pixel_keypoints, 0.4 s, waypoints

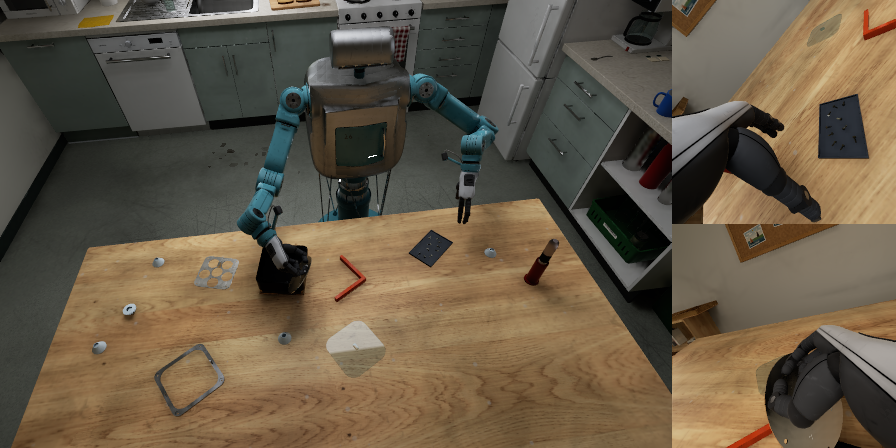R -84 127 1174, 86 35 36, -2 75 -67, 3, tips 17 35 107, 18 59 107, 6 45 63. L 438 -56 1375, 3 67 74, 10 -74 66, 96, tips 15 12 123, 21 -106 124, 4 -106 125. Base. Camera 1902, -3 -67 -75

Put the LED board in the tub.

R436543499472558497472565502t502509495i502492495m500500501 L629438500620459500624494500 B489496486
